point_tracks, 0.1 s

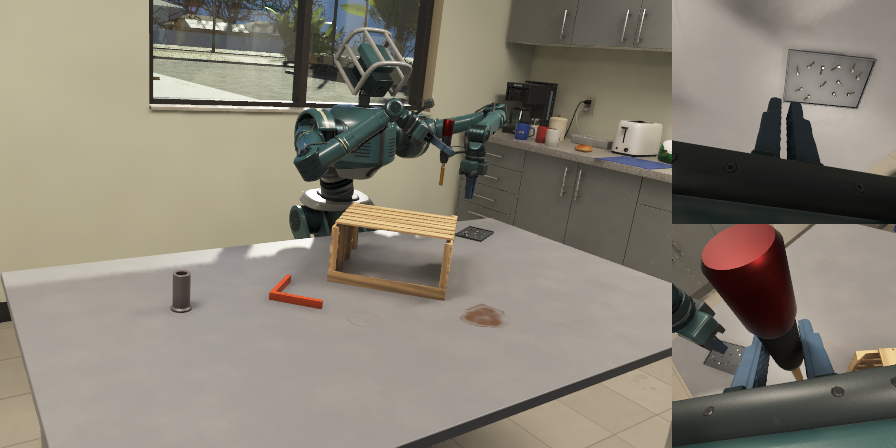R 342 -227 1832, 82 56 8, -10 27 -96, 29. L 454 -99 2040, -8 96 28, 63 -16 76, 8. Base. Camera 589, 8 -96 -28
0: (415.0, 126.3, 1.823)
1: (446.2, 147.7, 1.856)
2: (447.6, 150.2, 1.809)
10: (473.3, 159.2, 2.007)
11: (470.1, 193.5, 2.051)
12: (466.4, 194.5, 2.030)
base: (0.000, 0.000, 0.000)

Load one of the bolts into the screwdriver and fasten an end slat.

0: (414.8, 126.0, 1.823)
1: (446.4, 148.1, 1.842)
2: (447.0, 149.1, 1.823)
10: (473.2, 159.1, 2.007)
11: (470.1, 193.4, 2.051)
12: (466.1, 194.4, 2.029)
base: (0.003, 0.015, 0.000)
